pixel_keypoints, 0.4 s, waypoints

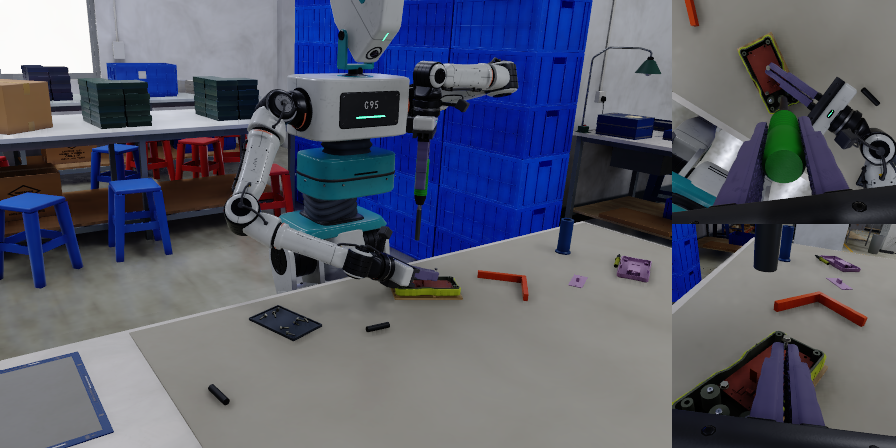R 251 134 1514, 77 17 61, 56 27 -78, 3. L 210 -103 1433, -3 95 31, -23 29 -93, 32. Base. Camera 1401, 3 -95 -31

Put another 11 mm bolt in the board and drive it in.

R537571486568567487576573483 L587395506584467516583464495 B500500500
